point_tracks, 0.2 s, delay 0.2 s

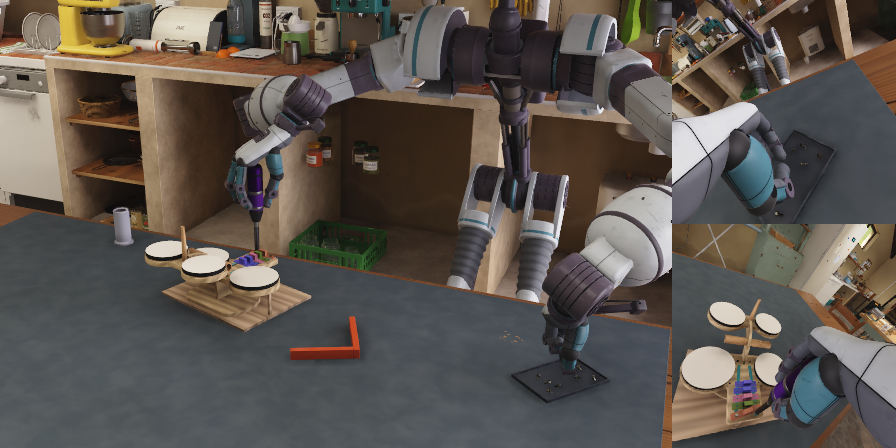R -177 -53 1742, -5 93 35, -95 7 -30, 24, tips 22 36 153, 34 79 154, 9 81 154. L 411 257 1422, 3 92 39, -3 39 -92, 0, tips 24 -45 133, 27 -72 136, 9 -54 93. Base. Camera 1547, 0 -93 -37
0: (255.9, 147.0, 1.700)
1: (265.1, 198.7, 1.749)
2: (245.7, 199.9, 1.736)
3: (0.022, 0.036, 0.153)
4: (0.034, 0.079, 0.154)
5: (0.009, 0.081, 0.154)
10: (567.2, 306.6, 1.375)
11: (563.0, 367.8, 1.413)
12: (560.4, 361.7, 1.431)
13: (0.024, -0.045, 0.133)
14: (0.027, -0.072, 0.136)
15: (0.009, -0.054, 0.093)
base: (0.000, 0.000, 0.000)

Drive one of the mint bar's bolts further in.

0: (256.0, 147.5, 1.701)
1: (262.0, 199.0, 1.750)
2: (249.5, 200.5, 1.737)
3: (0.023, 0.060, 0.145)
4: (0.032, 0.071, 0.152)
5: (0.008, 0.066, 0.148)
10: (567.2, 306.4, 1.375)
11: (562.9, 367.6, 1.413)
12: (560.4, 361.5, 1.431)
14: (0.027, -0.072, 0.135)
15: (0.009, -0.055, 0.092)
